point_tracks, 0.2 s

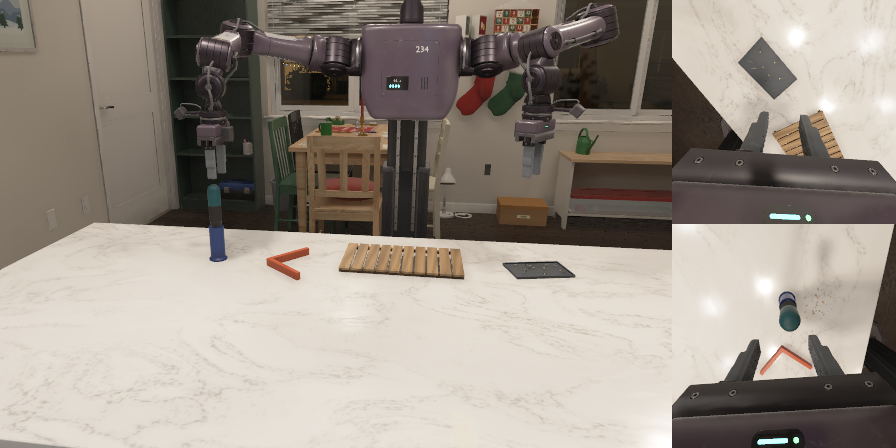R -302 -134 1335, 0 95 30, 14 -30 94, 60. L 461 -125 1242, 0 96 29, -68 22 -70, 38. Base. Camera 1273, 0 -95 -30
0: (212.6, 122.5, 1.300)
1: (210.2, 173.5, 1.298)
2: (221.3, 167.2, 1.373)
10: (536.0, 118.4, 1.207)
11: (525.2, 171.7, 1.222)
12: (535.4, 168.2, 1.263)
base: (0.000, 0.000, 0.000)

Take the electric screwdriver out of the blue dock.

0: (213.1, 122.3, 1.299)
1: (210.6, 173.4, 1.297)
2: (221.7, 167.0, 1.373)
10: (536.8, 118.6, 1.207)
11: (525.7, 171.9, 1.222)
12: (535.9, 168.4, 1.262)
base: (-0.005, 0.000, -0.026)
